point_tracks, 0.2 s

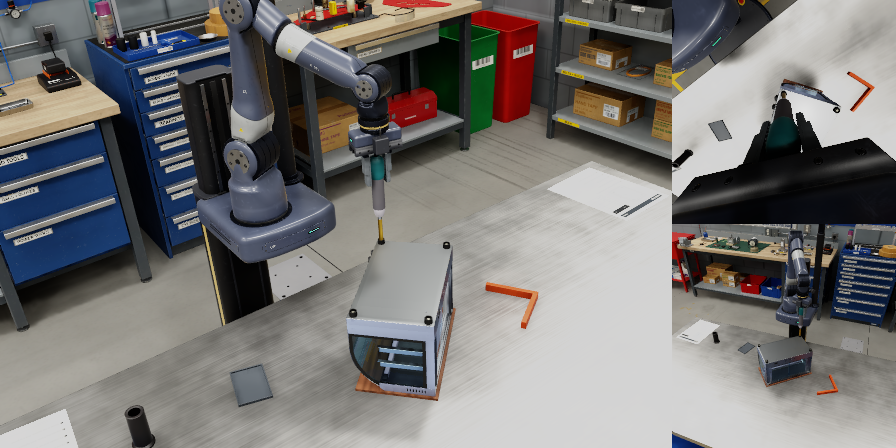R 95 -105 1608, 9 87 49, 94 -23 24, 35. Base. Camera 1088, -9 -86 -50
0: (373.5, 128.1, 1.548)
1: (365.4, 179.7, 1.601)
2: (387.7, 174.6, 1.614)
base: (0.000, 0.000, 0.000)

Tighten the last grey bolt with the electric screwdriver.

0: (373.2, 129.8, 1.551)
1: (372.4, 179.5, 1.608)
2: (380.7, 177.6, 1.612)
